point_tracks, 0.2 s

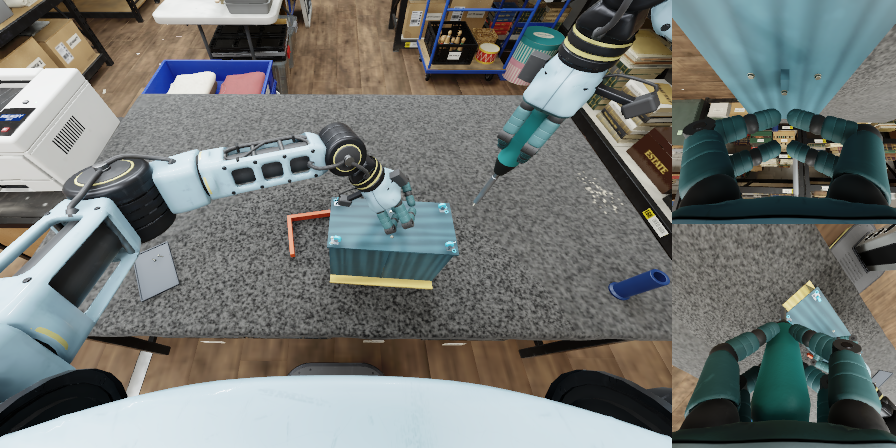R 288 -124 427, 0 51 86, -71 61 -36, 8, tips 21 -12 128, 19 13 129, -19 7 128, -19 -9 128. L 150 -22 563, 64 44 63, 7 -85 53, 4, tips 19 10 109, 19 -10 109, -19 -10 109, -19 10 109. Base. Head 0 58. Camera 1456, 0 -53 -85
0: (573.6, 69.6, 0.324)
1: (520.1, 140.9, 0.432)
2: (511.9, 149.8, 0.422)
3: (0.021, -0.012, 0.128)
4: (0.019, 0.013, 0.129)
5: (-0.019, 0.007, 0.128)
6: (-0.019, -0.009, 0.128)
10: (374.7, 182.2, 0.488)
11: (405.9, 208.0, 0.570)
12: (406.7, 217.6, 0.557)
13: (0.019, 0.010, 0.109)
14: (0.019, -0.010, 0.109)
15: (-0.019, -0.010, 0.109)
16: (-0.019, 0.010, 0.109)
base: (0.000, 0.000, 0.000)
head: (0.001, 1.013)

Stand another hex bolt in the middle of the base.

0: (574.9, 68.9, 0.323)
1: (519.7, 141.7, 0.430)
2: (513.9, 148.0, 0.423)
3: (0.019, 0.010, 0.117)
4: (0.019, -0.021, 0.107)
5: (-0.019, -0.021, 0.107)
6: (-0.019, 0.021, 0.108)
10: (390.5, 176.8, 0.474)
11: (409.8, 206.7, 0.568)
12: (410.8, 216.9, 0.554)
13: (0.019, 0.011, 0.109)
15: (-0.019, -0.011, 0.109)
16: (-0.019, 0.011, 0.109)
